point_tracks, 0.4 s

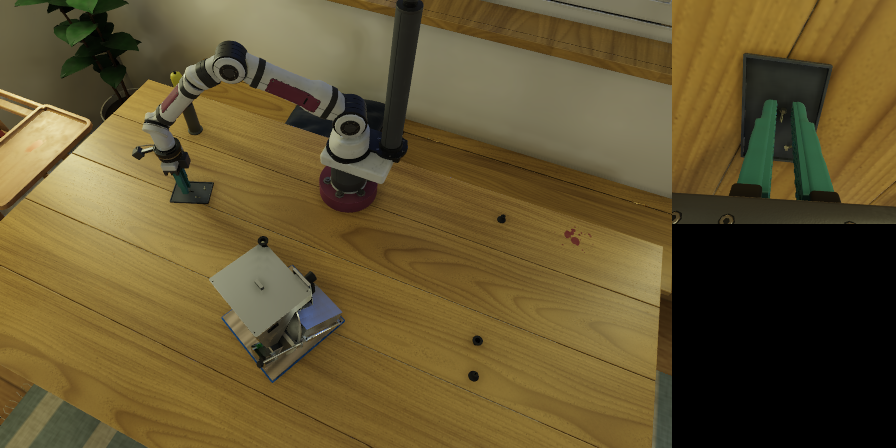R -439 -108 1313, 2 56 83, 2 -83 56, 13. Camera 1054, -1 -56 -83
0: (171.7, 158.1, 1.214)
1: (183.6, 190.5, 1.304)
2: (185.9, 181.7, 1.323)

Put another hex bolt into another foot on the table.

0: (172.6, 160.0, 1.220)
1: (184.4, 192.1, 1.310)
2: (186.6, 183.3, 1.329)
